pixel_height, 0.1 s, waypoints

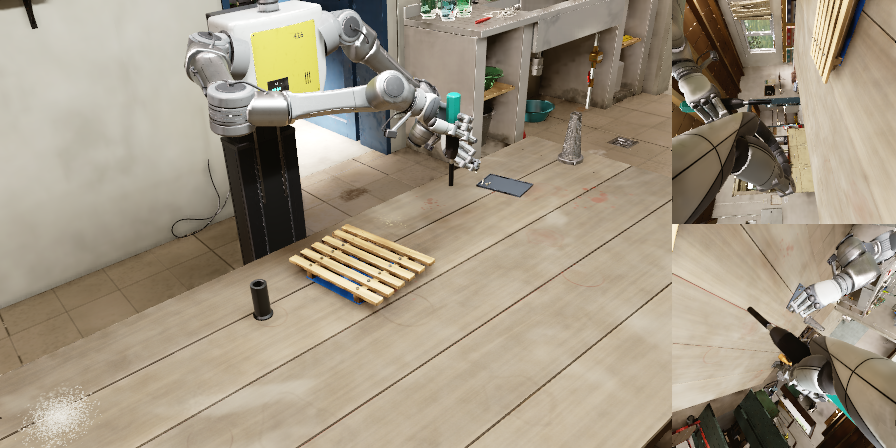R 282 530 1279, 84 26 -47, 31 48 82, 0, tips 25 83 120, 25 78 90, 5 49 78, -12 46 76. L 331 700 1464, 71 50 -49, 43 25 87, 0, tips 19 -44 122, 20 -57 122, 7 -49 67, -11 -47 60. Base. Camera 876, -4 50 87, 100 7 0

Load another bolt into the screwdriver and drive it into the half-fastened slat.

R479132351500501501500t503513489i500497498m500500496r500501498 L476170175499508494500t499492496i501505497m500501500r500500500 B499500500
